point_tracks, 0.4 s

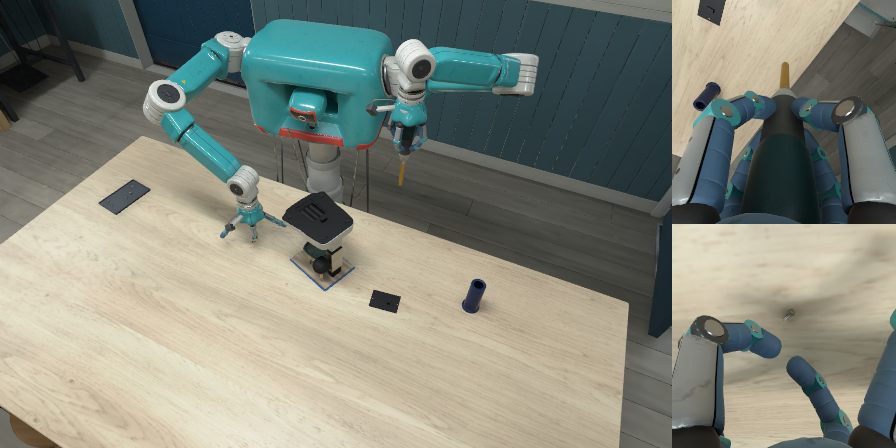R -253 27 1385, 1 67 74, -23 -72 66, 11, tips 0 -12 111, 96 0 108, 0 12 111, -95 0 110. L 169 -195 1084, 2 68 74, -80 -43 42, 22, tips 0 17 123, 16 0 123, 0 -19 122, -19 0 122. Base. Camera 1079, -1 -67 -74
0: (247.6, 204.5, 1.296)
1: (254.2, 235.2, 1.375)
2: (253.1, 227.9, 1.396)
3: (0.000, -0.012, 0.111)
4: (0.096, 0.000, 0.108)
5: (0.000, 0.012, 0.111)
6: (-0.095, 0.000, 0.110)
10: (409.4, 99.6, 0.995)
11: (396.8, 139.9, 1.093)
12: (411.8, 146.1, 1.075)
13: (0.000, 0.017, 0.123)
14: (0.016, 0.000, 0.123)
15: (0.000, -0.019, 0.122)
16: (-0.019, 0.000, 0.122)
base: (0.000, 0.000, 0.000)

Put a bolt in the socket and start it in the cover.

0: (248.6, 211.8, 1.318)
1: (255.7, 241.7, 1.397)
2: (253.2, 234.7, 1.417)
5: (0.000, 0.013, 0.111)
6: (-0.097, 0.000, 0.108)
10: (409.4, 99.3, 0.995)
11: (399.4, 140.7, 1.089)
12: (409.2, 144.8, 1.077)
13: (0.002, -0.004, 0.110)
14: (-0.018, -0.003, 0.098)
15: (0.006, 0.014, 0.098)
16: (0.008, -0.004, 0.105)
